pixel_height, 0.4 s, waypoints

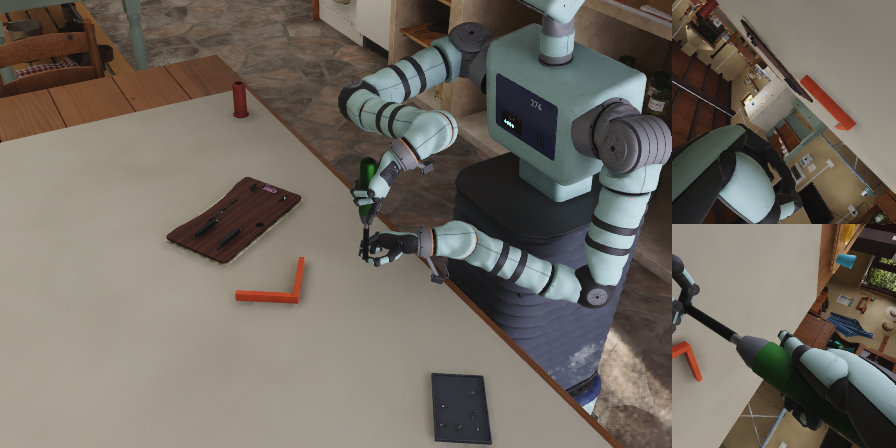R 22 743 1102, -83 48 29, -22 19 -96, 0, tips 57 80 66, 17 30 72, 4 21 57. L 57 891 1089, -77 7 -64, 64 6 -76, 0, tips 15 -32 91, 16 -43 92, 6 -36 60. Base. Camera 1003, 0 59 80, 100 0 0

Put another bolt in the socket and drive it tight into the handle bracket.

R346191267500500500500t497500502i500499493m500504493 L363258111501500500501t499499499i500502499m500500500 B500501500
